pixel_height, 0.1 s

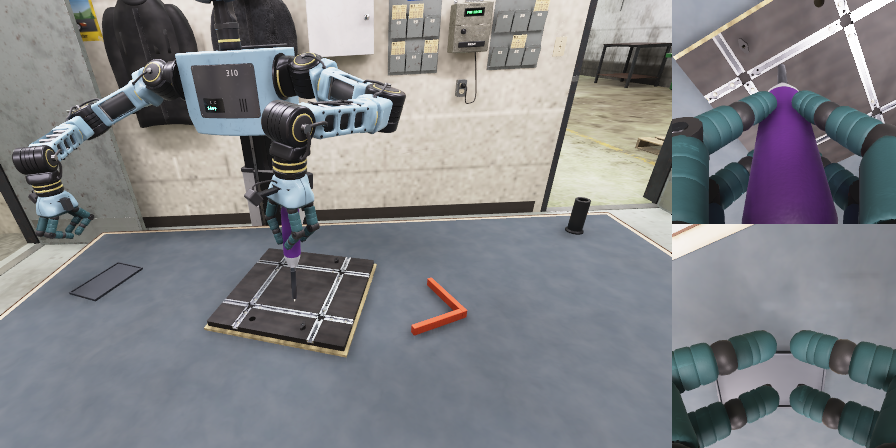R -742 441 837, 0 100 0, 35 0 94, 6, tips 19 -11 109, 19 11 109, -19 11 109, -19 -11 109. L -103 336 599, -9 99 5, -71 -10 70, 8, tips 19 12 130, 19 -12 129, -19 -10 129, -19 11 129. Base. Camera 548, -2 46 89, 100 5 0

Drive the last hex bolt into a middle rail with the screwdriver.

R071237106500500500501t500500500i500500500m500500500r500500500 L301244199497507492492t498489496i503518492m503518490r503483492 B500500500
